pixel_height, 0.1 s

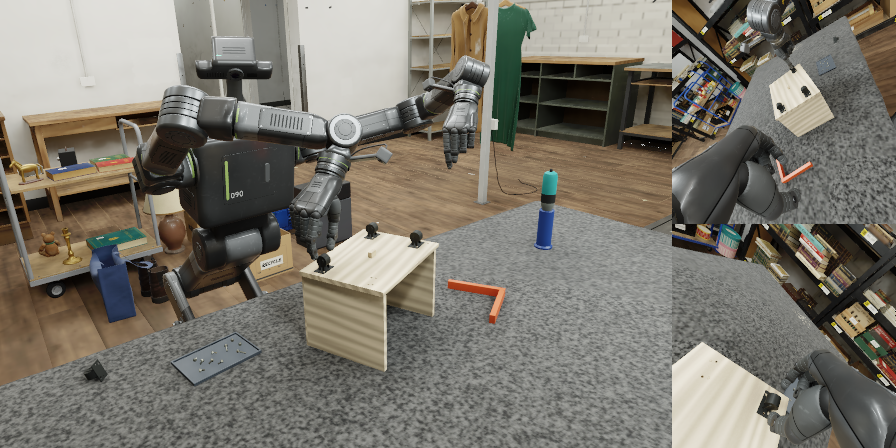R -43 388 898, -1 100 -2, -56 -2 -83, 21, tips 15 22 124, 15 72 125, 7 44 74, -10 40 66, -21 39 60. L 269 315 1238, 0 100 0, 42 0 91, 22, tips 15 -21 124, 15 -72 126, 7 -44 74, -10 -40 66, -22 -39 59. Base. Camera 600, -2 35 94, 100 4 0

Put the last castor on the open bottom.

R321237234500500500501t500500500i500500500m500500500r500500500l500500500 L451159285t500500500i500500500m500500500r500500500l500500500 B500500500
